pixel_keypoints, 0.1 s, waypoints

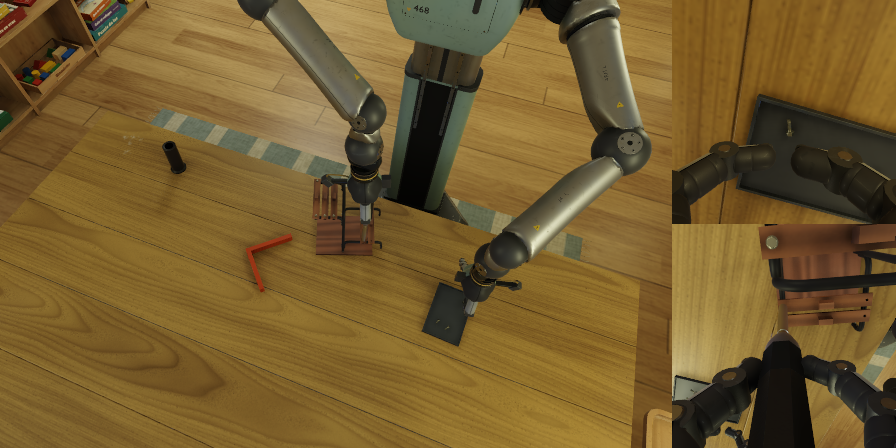R 71 -31 1128, 6 53 84, 2 -85 53, 22, tips 0 -22 144, 23 77 145, 0 18 145, -23 78 145. L 335 187 1192, 1 47 88, -22 86 -46, 9, tips 0 14 129, 23 -103 129, 0 -13 131, -23 -96 135. Base. Camera 1143, 0 -53 -85

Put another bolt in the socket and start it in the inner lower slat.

R528435505527487508528474501t500520492m500471485r500501500 L641582500628617499630598502t500501500i500501501m500500500r500496496 B500500500
